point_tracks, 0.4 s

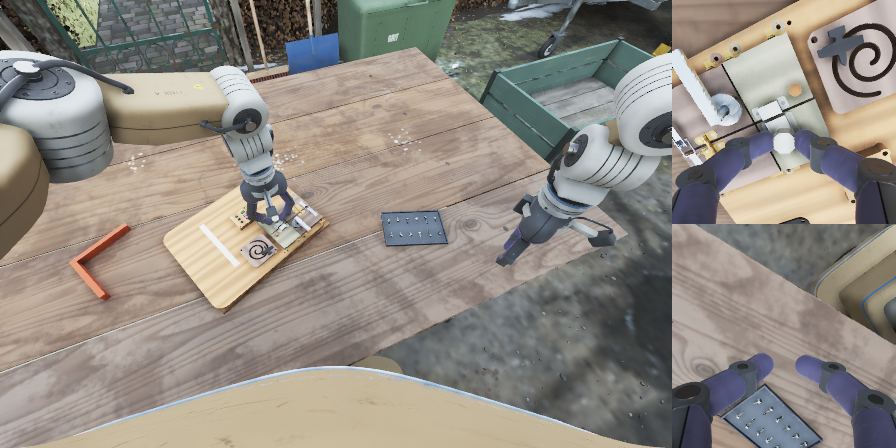R 321 51 532, 0 55 84, -64 64 -42, 16, tips 0 -16 146, 0 16 146. L -142 -14 662, 2 54 84, -92 34 -20, 12, tips 0 15 145, 0 -14 146. Base. Head 0 57. Camera 591, 0 -54 -84
0: (545.3, 213.1, 0.431)
1: (509.4, 243.5, 0.539)
2: (502.0, 256.5, 0.524)
3: (0.000, -0.016, 0.146)
4: (0.000, 0.016, 0.146)
10: (262.1, 183.2, 0.561)
11: (267.5, 219.3, 0.659)
12: (280.7, 214.7, 0.665)
13: (0.000, 0.015, 0.145)
14: (0.000, -0.014, 0.146)
base: (0.000, 0.000, 0.000)
head: (-0.001, 0.994)

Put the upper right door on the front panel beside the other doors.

0: (545.3, 213.1, 0.431)
1: (509.3, 243.5, 0.539)
2: (502.0, 256.4, 0.524)
4: (0.000, 0.017, 0.147)
10: (262.3, 183.4, 0.562)
11: (266.7, 219.8, 0.659)
12: (281.8, 214.5, 0.667)
13: (0.000, 0.018, 0.145)
14: (0.000, -0.017, 0.146)
